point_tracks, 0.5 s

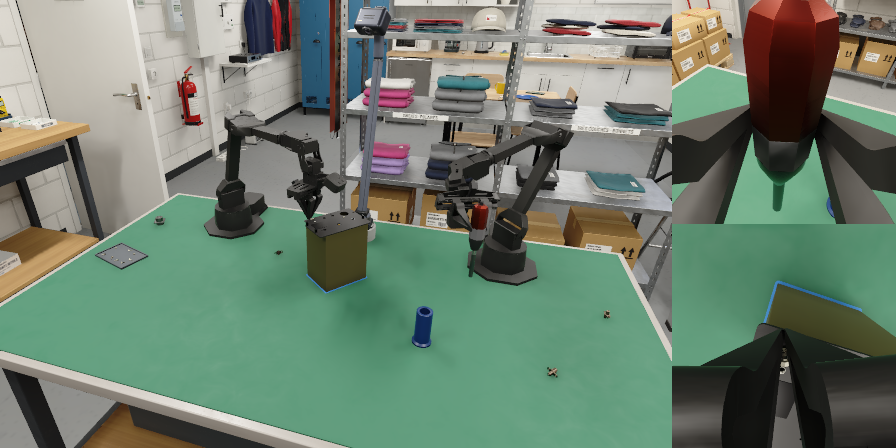R -74 -24 1255, 0 89 45, 58 -36 73, 2. L 325 8 1015, 5 71 -71, -100 3 -4, 33. Camera 1507, 0 -89 -45
0: (308.0, 174.8, 1.201)
1: (306.6, 215.9, 1.247)
2: (311.3, 213.2, 1.263)
10: (462.9, 192.5, 1.099)
11: (465.0, 227.0, 1.013)
12: (487.5, 226.4, 1.016)

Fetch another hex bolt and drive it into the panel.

0: (296.4, 171.7, 1.183)
1: (305.6, 211.1, 1.240)
2: (308.8, 207.2, 1.254)
10: (445.4, 183.7, 1.105)
11: (441.2, 218.9, 1.027)
12: (462.1, 219.0, 1.024)
